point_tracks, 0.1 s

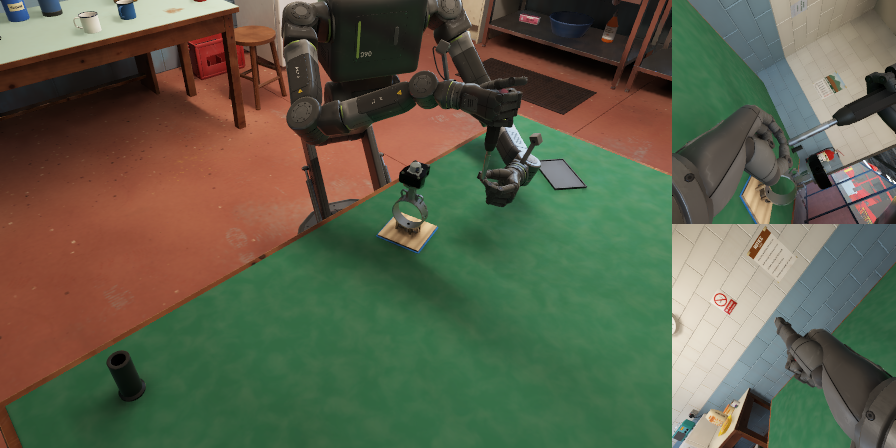R 408 -274 1057, 100 -9 3, 8 59 -80, 0, tips 66 95 80, 22 38 66, 5 35 62, -11 34 62, -29 46 73. L 344 -102 1191, -95 -5 -31, -21 -63 74, 0, tips 18 -40 106, 19 -53 108, 6 -44 68, -10 -41 60, -22 -40 55. Base. Camera 835, 0 -77 -64
0: (471.8, 98.4, 1.053)
1: (525.7, 91.9, 1.065)
2: (529.4, 95.5, 1.049)
3: (0.066, 0.095, 0.080)
4: (0.022, 0.038, 0.066)
5: (0.005, 0.035, 0.062)
6: (-0.011, 0.034, 0.062)
7: (-0.029, 0.046, 0.073)
10: (520.5, 184.0, 1.228)
11: (476.9, 178.2, 1.199)
12: (480.5, 182.9, 1.184)
13: (0.018, -0.040, 0.106)
14: (0.019, -0.053, 0.108)
15: (0.006, -0.044, 0.068)
16: (-0.010, -0.041, 0.060)
17: (-0.022, -0.040, 0.055)
base: (0.000, 0.000, 0.000)

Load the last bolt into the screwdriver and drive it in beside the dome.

0: (471.2, 98.7, 1.053)
1: (525.1, 92.5, 1.066)
2: (528.8, 96.1, 1.050)
3: (0.064, 0.096, 0.080)
4: (0.022, 0.040, 0.064)
5: (0.005, 0.038, 0.059)
6: (-0.012, 0.037, 0.060)
7: (-0.029, 0.046, 0.072)
10: (520.5, 183.9, 1.229)
11: (476.9, 178.0, 1.199)
12: (480.5, 182.8, 1.184)
13: (0.018, -0.042, 0.105)
14: (0.019, -0.051, 0.107)
17: (-0.021, -0.040, 0.054)
